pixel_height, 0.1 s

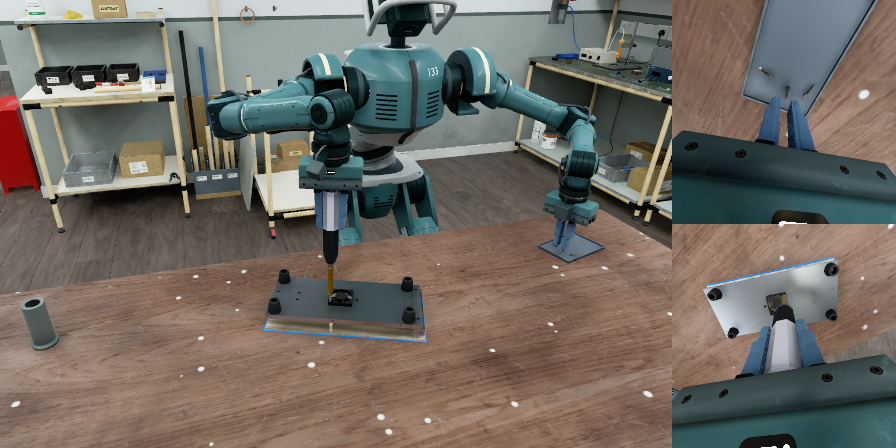R -6 425 819, 0 100 0, -100 0 6, 29. L 576 618 1089, 1 100 1, 64 0 -77, 11. Base. Camera 656, 0 47 89, 100 -1 0

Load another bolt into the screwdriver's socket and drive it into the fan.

R330222227500500500471 L561241038
